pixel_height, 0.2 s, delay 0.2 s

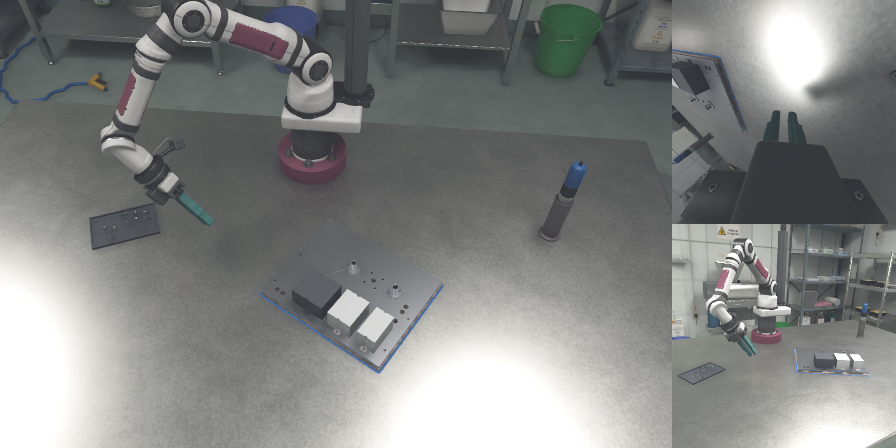R -283 908 800, 56 82 -8, -62 49 61, 11. Camera 965, 0 76 65, 100 0 0

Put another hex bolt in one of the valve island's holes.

R173210055526562481500
